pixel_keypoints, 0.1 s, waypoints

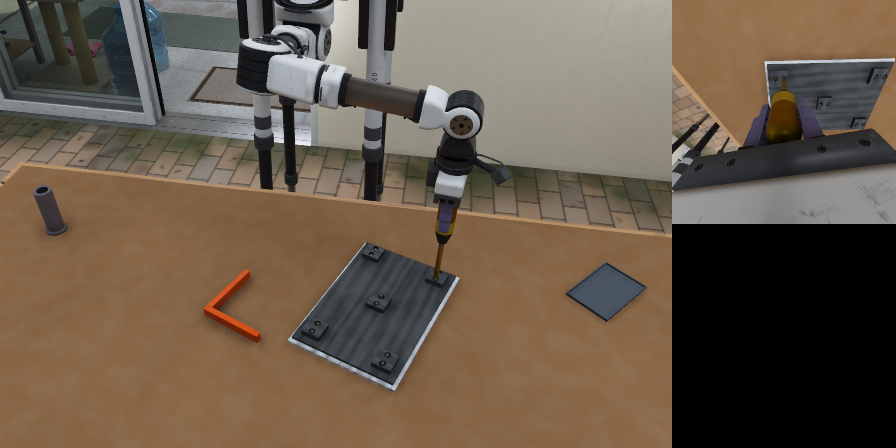R 208 -10 1140, -1 77 64, -30 61 -73, 35. Base. Camera 1671, 1 -77 -64

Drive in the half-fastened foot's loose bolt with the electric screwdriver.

R617413501608487490607496512 B500500500
